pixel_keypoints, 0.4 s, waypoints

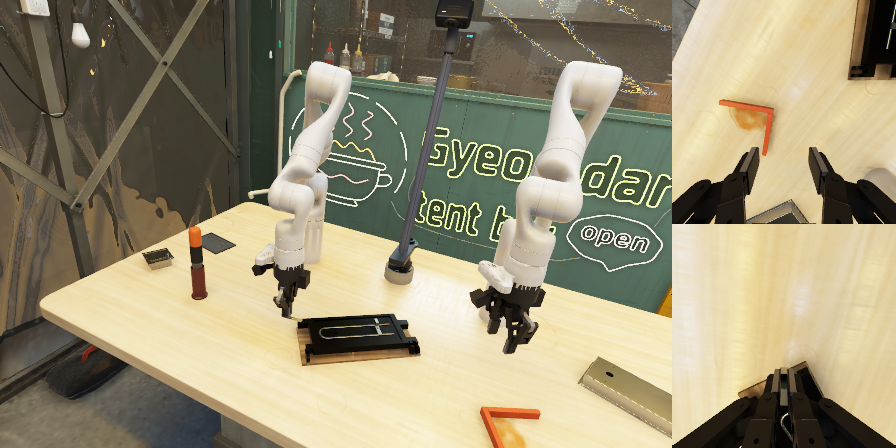R -128 220 1011, -8 90 42, 29 -38 88, 7. L 352 235 817, -9 91 41, -19 -42 89, 54. Camera 1484, 8 -91 -42

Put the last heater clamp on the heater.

R474568500468629505474624494 L679593500654647500674682500
